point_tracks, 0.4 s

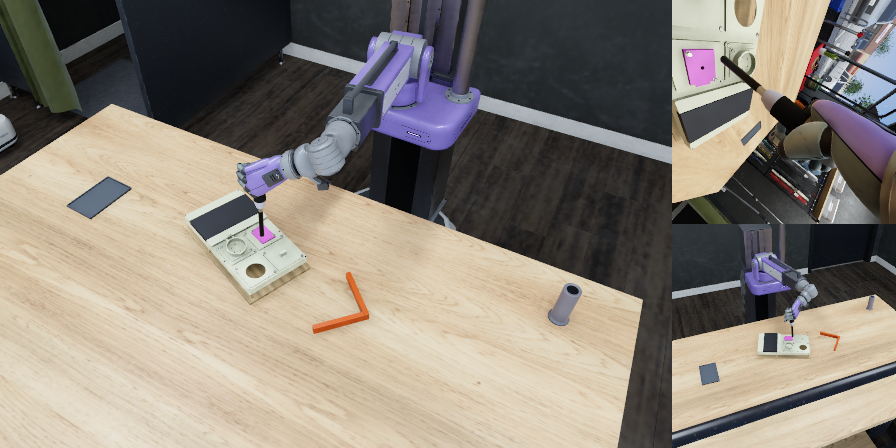R -213 -112 1248, -62 -26 74, -67 66 -32, 0, tips 36 66 101, 19 31 74, 5 29 74, -8 26 70, -18 29 64. Base. Camera 1021, 1 -71 -71
0: (270.8, 186.0, 1.159)
1: (246.9, 172.4, 1.251)
2: (240.7, 177.8, 1.245)
3: (0.036, 0.066, 0.101)
4: (0.019, 0.031, 0.074)
5: (0.005, 0.029, 0.074)
6: (-0.008, 0.026, 0.070)
7: (-0.018, 0.029, 0.064)
base: (0.000, 0.000, 0.000)

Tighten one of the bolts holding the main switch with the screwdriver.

0: (262.1, 186.2, 1.158)
1: (242.7, 172.7, 1.255)
2: (237.4, 179.3, 1.252)
3: (0.034, 0.069, 0.099)
4: (0.019, 0.031, 0.056)
6: (-0.008, 0.026, 0.068)
7: (-0.015, 0.030, 0.063)
